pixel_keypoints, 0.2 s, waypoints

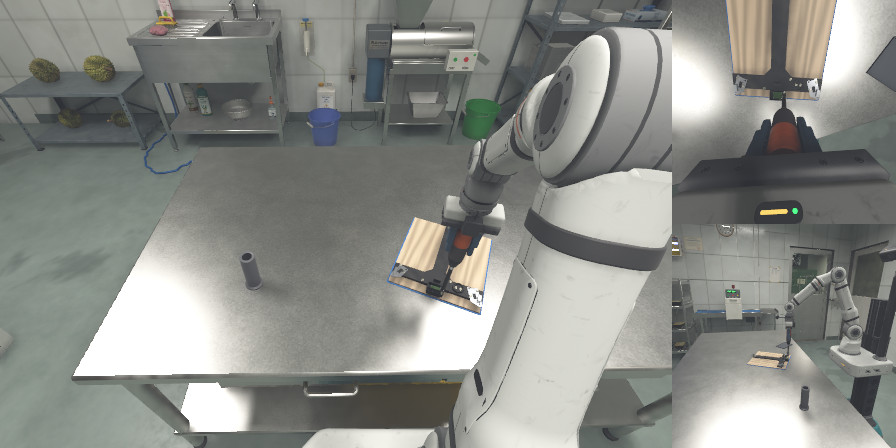R 277 52 725, 0 73 68, 96 19 -20, 36. Base. Head 0 43. Camera 731, 0 -73 -69

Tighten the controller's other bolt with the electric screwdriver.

R636477506616536500625539510 B500500500
